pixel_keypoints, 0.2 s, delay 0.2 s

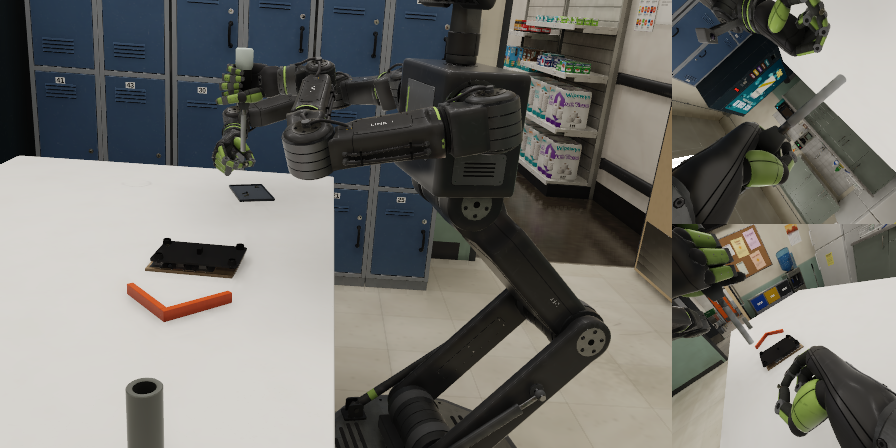R -211 -130 1548, 60 67 -44, -70 17 -69, 0, tips 18 41 106, 19 54 107, 7 45 65, -10 43 58, -21 41 53. L -251 -275 1371, -82 18 -54, 57 15 -81, 0, tips 35 -65 102, 20 -38 68, 5 -37 68, -9 -31 64, -21 -30 63. Base. Camera 507, 7 -95 -31

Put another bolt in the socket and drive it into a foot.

R388374505413415492406415494t501504497i500498499m500500500r500499500l500500500 L430296500381301500377301500t499496497i501492488m501494488r499489486l499489486
